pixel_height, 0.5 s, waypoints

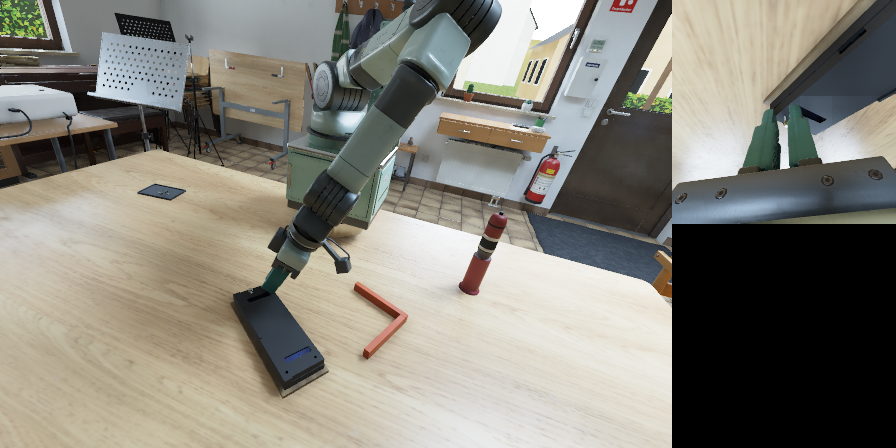R -77 409 473, -43 90 6, -11 1 -99, 14. Camera 458, 6 49 87, 99 -12 0

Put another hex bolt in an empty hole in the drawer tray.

R271273068500500500500
